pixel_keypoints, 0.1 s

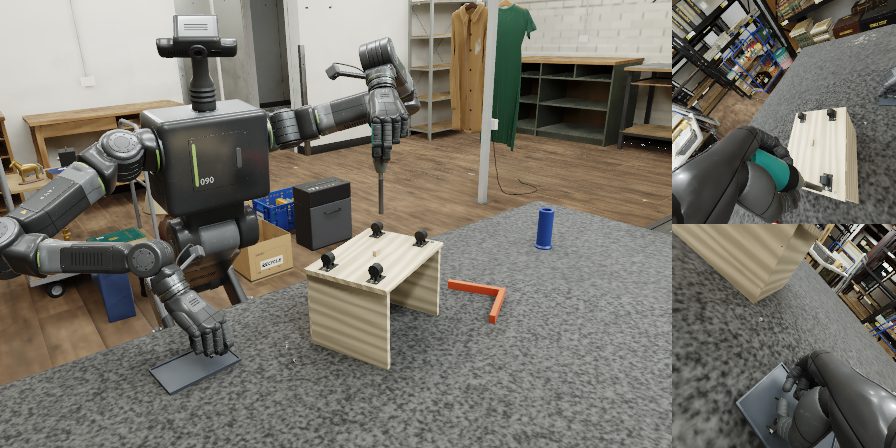R -244 256 1019, 4 93 35, 88 14 -46, 2, tips 18 35 106, 18 60 108, 6 43 74, -10 40 66, -21 39 60. L 94 -144 1096, 4 94 34, -8 -34 94, 28, tips 15 -20 124, 24 -64 125, 7 -64 125, -10 -43 56, -22 -42 51. Base. Camera 600, -4 -93 -35

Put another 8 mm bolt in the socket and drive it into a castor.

R369618505372695506382701504t500501500i500500500m500500500r500500500l500500500 L542309500541393494544398506t501475493i498510497m499514493r500500499l500500500 B500500500
